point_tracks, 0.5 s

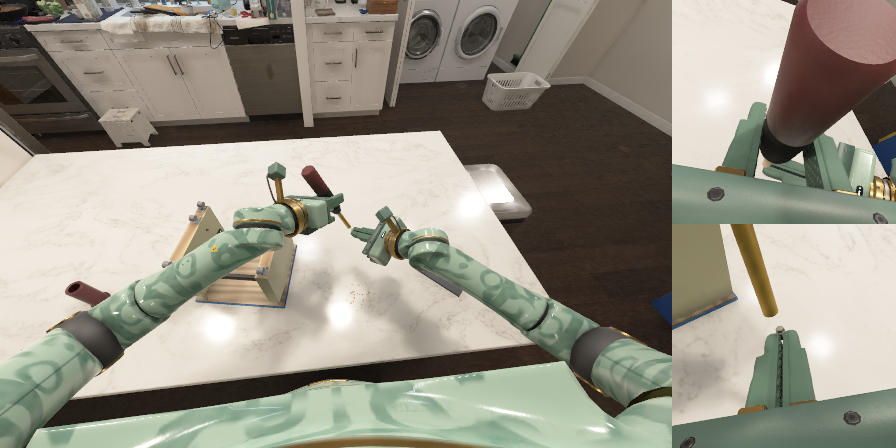R 56 23 637, -61 -14 78, 52 -81 27, 2. L -10 -58 543, 54 -33 77, 83 11 -54, 29. Base. Camera 680, 0 -61 -79
0: (392.1, 240.7, 0.543)
1: (354.0, 235.2, 0.634)
2: (358.0, 228.5, 0.640)
10: (295.0, 213.4, 0.450)
11: (339.9, 197.9, 0.529)
12: (321.9, 196.7, 0.556)
base: (0.000, 0.000, 0.000)

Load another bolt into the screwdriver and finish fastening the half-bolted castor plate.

0: (390.2, 238.5, 0.533)
1: (351.8, 233.0, 0.624)
2: (355.7, 226.8, 0.629)
10: (294.8, 213.5, 0.450)
11: (334.4, 197.5, 0.536)
12: (327.0, 197.0, 0.547)
